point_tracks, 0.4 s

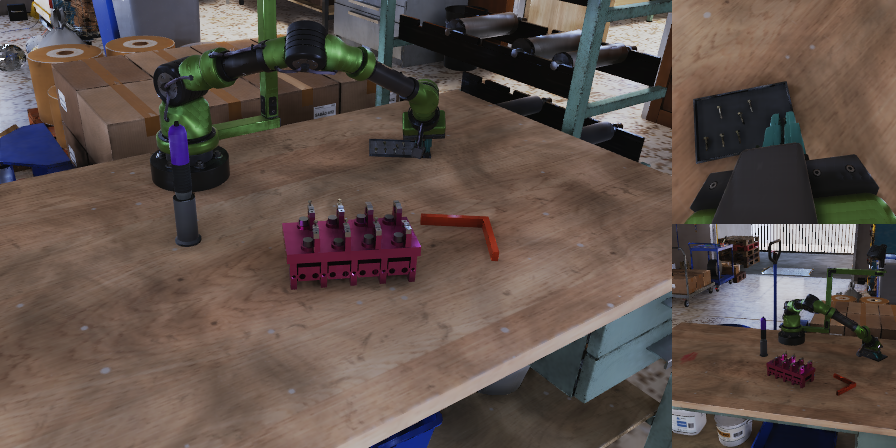R 211 -190 1575, 12 36 93, 99 -3 -12, 8. Camera 631, 2 -87 -49
0: (422.8, 119.1, 1.464)
1: (416.7, 144.4, 1.577)
2: (428.4, 144.0, 1.573)

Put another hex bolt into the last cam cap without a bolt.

0: (423.0, 116.6, 1.461)
1: (418.6, 142.0, 1.573)
2: (426.9, 141.7, 1.571)
